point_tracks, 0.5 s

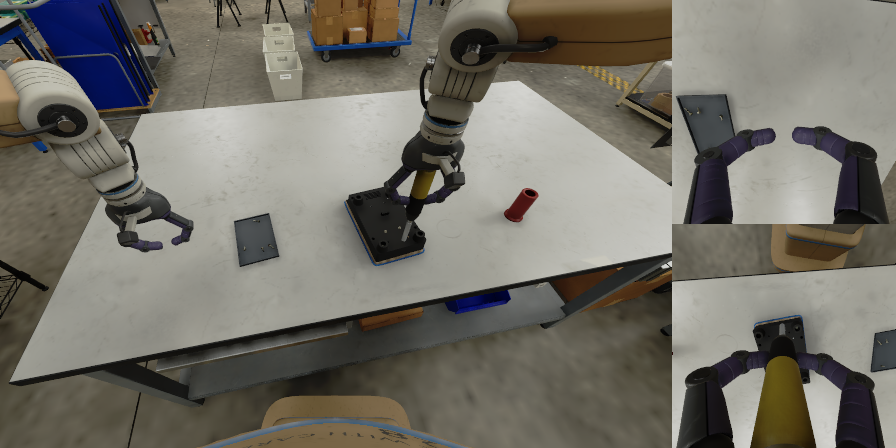R 147 -38 510, -3 63 77, -100 5 -8, 23, tips 0 -22 130, 0 18 131. L -344 46 564, 0 64 77, -94 25 -21, 17, tips 0 17 130, 0 -16 131. Base. Head 0 50. Camera 574, 1 -64 -77
0: (433.1, 148.6, 0.418)
1: (424.7, 202.4, 0.512)
2: (402.2, 203.4, 0.509)
3: (0.000, -0.022, 0.130)
4: (0.000, 0.018, 0.131)
10: (135.9, 205.0, 0.472)
11: (158.6, 247.5, 0.560)
12: (177.6, 242.8, 0.568)
13: (0.000, 0.017, 0.130)
14: (0.000, -0.016, 0.131)
base: (0.000, 0.000, 0.000)
head: (0.002, 0.873)

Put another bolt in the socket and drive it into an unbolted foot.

0: (433.5, 148.4, 0.416)
1: (421.1, 202.5, 0.510)
2: (406.3, 203.2, 0.508)
3: (0.000, -0.003, 0.118)
4: (0.000, -0.011, 0.110)
10: (135.7, 205.2, 0.471)
11: (158.5, 247.7, 0.559)
12: (177.5, 243.1, 0.567)
14: (0.000, -0.017, 0.130)
base: (-0.007, -0.028, -0.106)
